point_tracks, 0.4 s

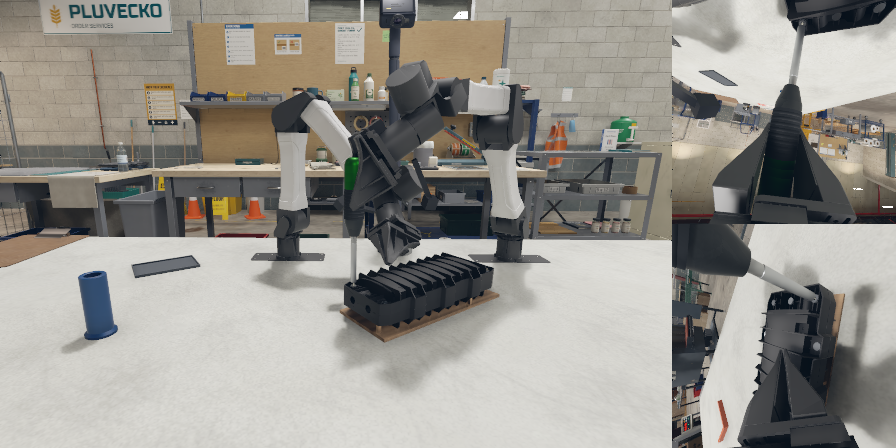R 99 67 695, 11 77 -63, -66 53 54, 3. L 32 -37 631, -81 58 3, 12 22 -97, 35. Camera 312, 0 -98 -22
0: (375.5, 211.1, 0.770)
1: (391.0, 255.4, 0.688)
2: (382.2, 261.1, 0.701)
10: (410.5, 161.2, 0.627)
11: (356.5, 204.4, 0.604)
12: (351.2, 199.3, 0.658)

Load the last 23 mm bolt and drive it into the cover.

0: (375.4, 211.1, 0.770)
1: (391.0, 255.3, 0.688)
2: (382.1, 261.1, 0.701)
10: (410.4, 161.2, 0.627)
11: (355.9, 203.9, 0.609)
12: (351.5, 199.7, 0.653)
